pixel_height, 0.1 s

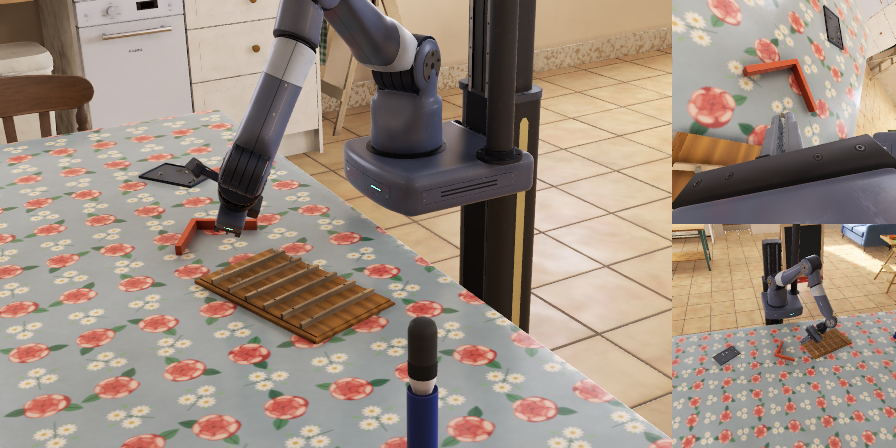R -217 696 1643, -24 68 70, 20 -67 72, 6. Base. Camera 773, -1 40 92, 100 3 0

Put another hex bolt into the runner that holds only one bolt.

R237229079487509521494
